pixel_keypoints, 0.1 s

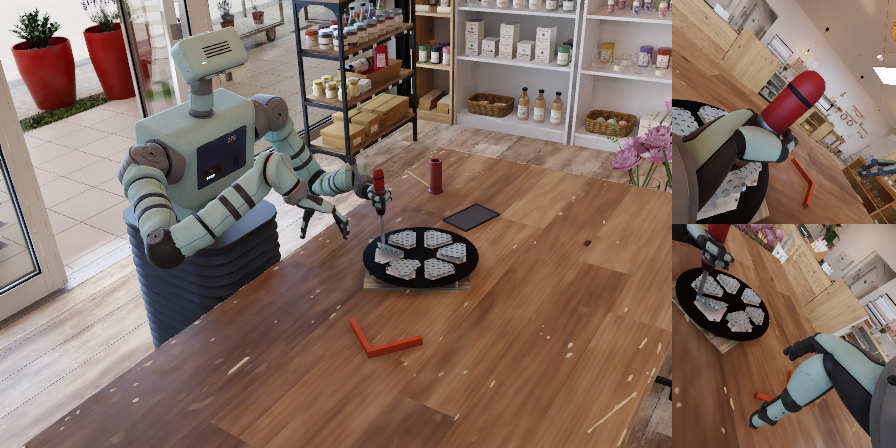R -28 24 1606, 7 88 48, 100 -5 -6, 81, tips 13 -11 103, 18 87 105, 3 89 105. L 99 -46 1788, -28 49 -82, -96 -14 24, 0, tips 29 -53 86, 17 -30 58, 4 -30 57. Base. Camera 1007, -7 -87 -48

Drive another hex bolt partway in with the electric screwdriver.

R483445500t500500500i500501499m500500500 L547441499533469498541471498t500498499i501492489m500491492 B500500500
